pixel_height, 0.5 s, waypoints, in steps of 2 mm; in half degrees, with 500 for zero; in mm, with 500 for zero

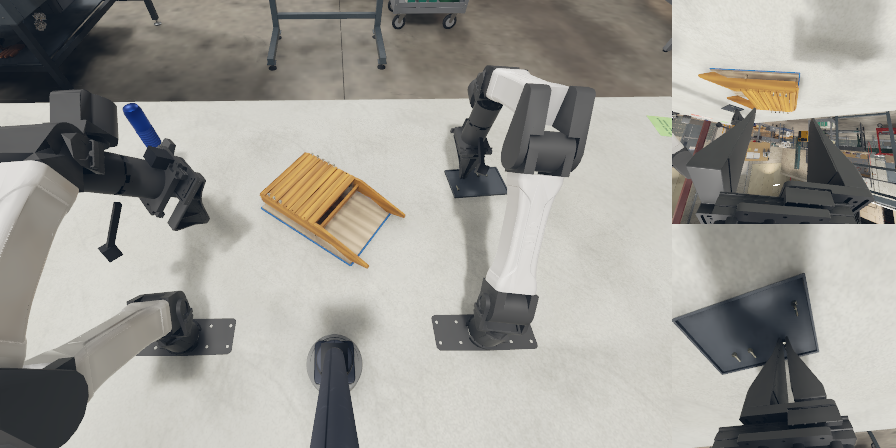R 344 617 562, -1 100 1, -100 -1 1, 6. L -263 452 332, 47 75 46, -67 -3 74, 70. Camera 1392, 0 84 55, 100 0 0

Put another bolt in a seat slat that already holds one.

R469170400500524500494 L192206470
